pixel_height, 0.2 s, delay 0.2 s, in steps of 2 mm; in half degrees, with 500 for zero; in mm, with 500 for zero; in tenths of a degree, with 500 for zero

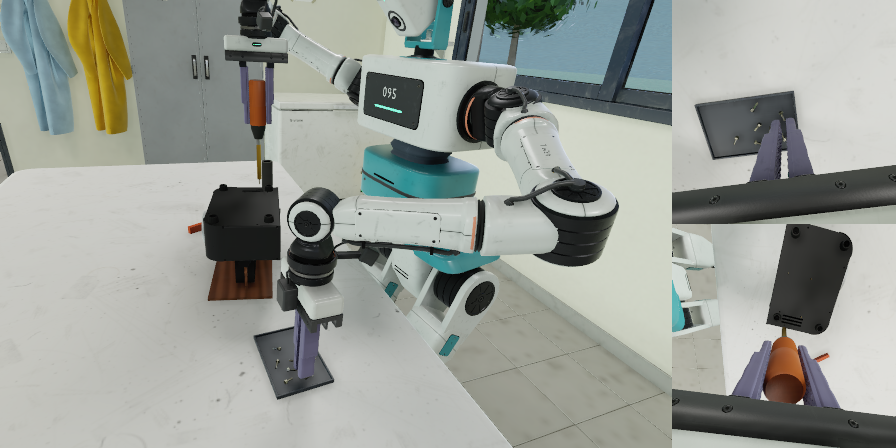R -167 161 912, 1 100 0, -97 1 -24, 36. L -21 463 476, -3 100 -1, 42 0 -91, 8. Base. Camera 1257, 3 41 91, 100 -6 0

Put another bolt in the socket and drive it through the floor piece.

R257117548500500500464 L303365396500500500501 B500500500
